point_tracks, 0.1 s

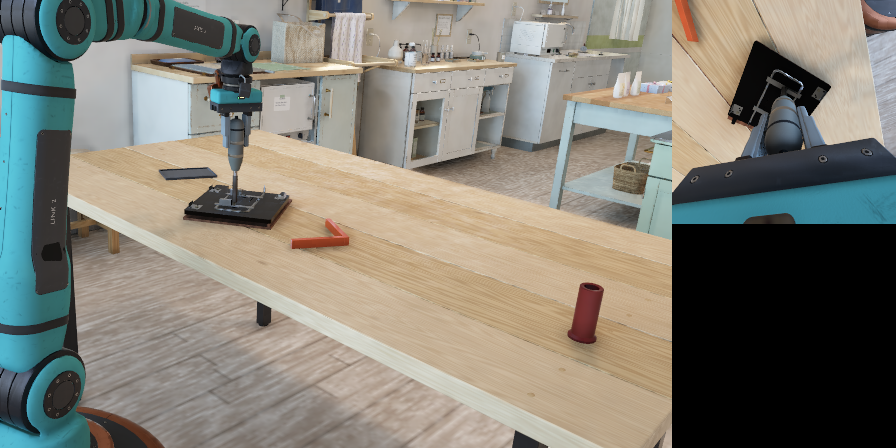R -234 -192 1600, -7 94 32, -84 12 -54, 37. Base. Camera 1297, 7 -94 -32
0: (235.8, 89.0, 1.562)
1: (245.8, 140.1, 1.616)
2: (223.6, 141.5, 1.585)
base: (0.000, 0.000, 0.000)

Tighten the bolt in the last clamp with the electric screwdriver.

0: (235.6, 90.9, 1.563)
1: (243.5, 142.0, 1.614)
2: (225.3, 143.2, 1.589)
